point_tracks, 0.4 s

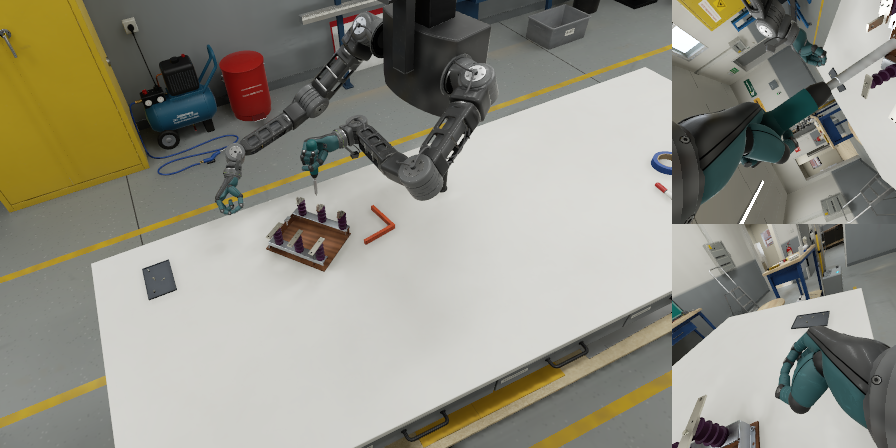R -348 -34 1780, 51 85 -8, -84 48 -24, 0, tips 18 39 106, 20 50 107, 7 44 70, -10 41 62. L -92 -174 1576, -34 75 -57, 94 22 -27, 0, tips 36 -63 103, 20 -36 71, 5 -34 70, -9 -32 63. Base. Camera 1340, -8 -69 -71
0: (218.3, 184.1, 1.789)
1: (237.9, 211.9, 1.782)
2: (232.8, 214.6, 1.778)
3: (0.018, 0.039, 0.106)
4: (0.020, 0.050, 0.107)
5: (0.007, 0.044, 0.070)
6: (-0.010, 0.041, 0.062)
10: (319.2, 141.4, 1.644)
11: (308.2, 167.6, 1.574)
12: (302.3, 166.3, 1.579)
13: (0.036, -0.063, 0.103)
14: (0.020, -0.036, 0.071)
15: (0.005, -0.034, 0.070)
16: (-0.009, -0.032, 0.063)
base: (0.000, 0.000, 0.000)

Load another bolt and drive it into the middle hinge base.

0: (218.3, 184.1, 1.789)
1: (237.9, 211.9, 1.782)
2: (232.8, 214.6, 1.777)
3: (0.018, 0.040, 0.105)
4: (0.020, 0.049, 0.107)
10: (320.0, 145.7, 1.668)
11: (311.8, 170.9, 1.592)
12: (305.8, 170.2, 1.597)
13: (0.035, -0.065, 0.102)
14: (0.021, -0.045, 0.057)
15: (0.005, -0.045, 0.056)
16: (-0.010, -0.042, 0.055)
